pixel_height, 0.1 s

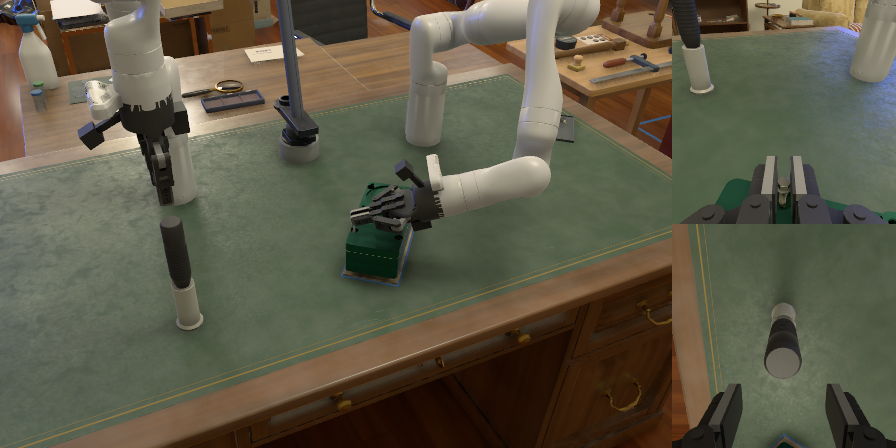R -267 527 805, 0 100 0, -40 0 91, 54. L 54 711 969, -95 31 4, 3 -5 100, 8. Camera 829, 0 60 80, 100 0 0

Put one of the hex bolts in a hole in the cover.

R160181302 L363216116500500500492
